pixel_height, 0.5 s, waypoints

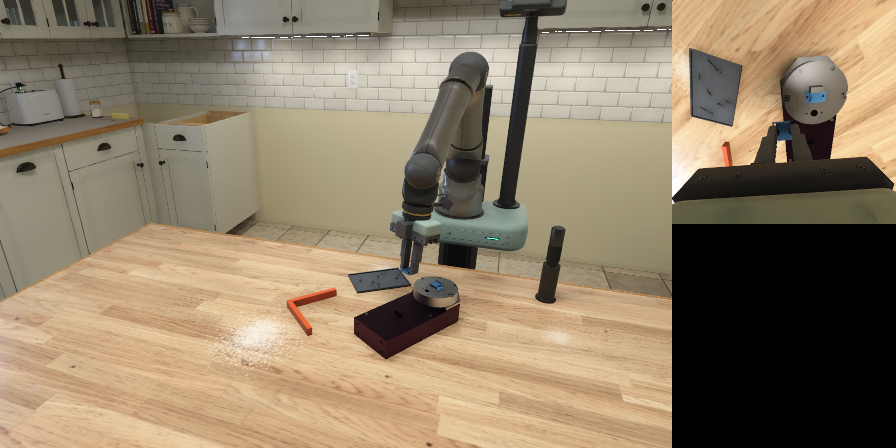R 163 488 915, -9 99 -7, 60 0 -80, 19. Base. Camera 608, -1 38 92, 100 2 0

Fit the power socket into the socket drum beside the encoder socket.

R426279103499502500481
